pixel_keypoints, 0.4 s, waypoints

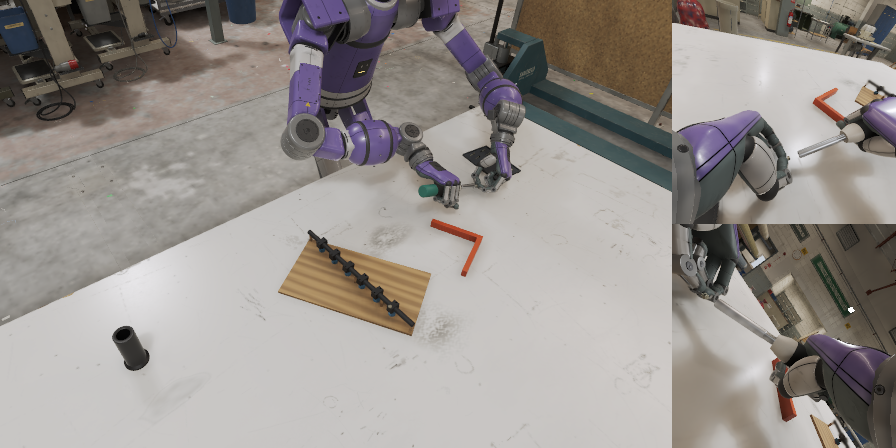R 285 -29 1203, 7 99 15, 69 6 -72, 0, tips 35 63 103, 20 37 69, 5 36 68, -10 33 62. L 390 -101 1297, -68 65 33, -50 -75 43, 0, tips 18 -41 105, 19 -54 107, 6 -45 63, -10 -43 56. Base. Camera 1596, 1 -72 -69

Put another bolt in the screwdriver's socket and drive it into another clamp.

R608412502606482502613482502t499501499i501509488m500507490r499510492 L672400500635439501641450499t500496498i501505497m500500500r500501501 B500500500
